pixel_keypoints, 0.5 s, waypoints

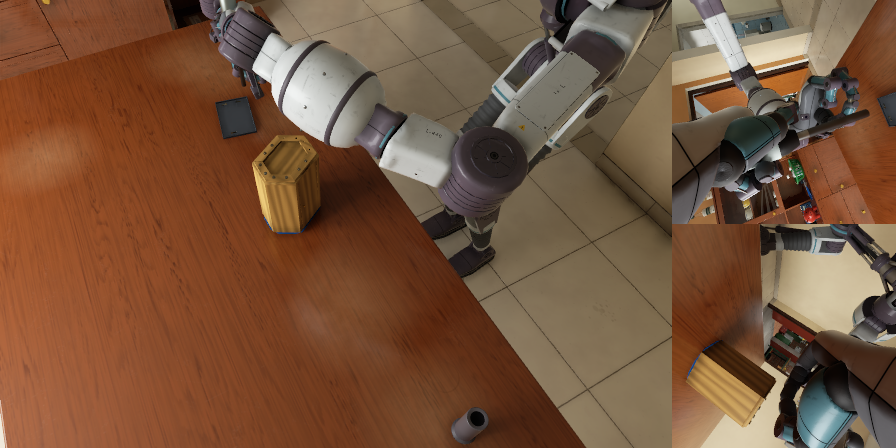R -201 -342 1157, -5 91 -42, 98 12 15, 0, tips 24 50 133, 28 66 135, 9 56 79. L -270 -406 1024, -83 -13 54, -47 70 -54, 0, tips 85 -117 98, 32 -42 86, 7 -41 72. Base. Camera 1008, 1 -55 -83

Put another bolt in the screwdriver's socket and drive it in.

R428236482410291484418292478t500504498i500496498m500500500 L413202499369214499374207499t498499501i500499494m500496498 B500500500
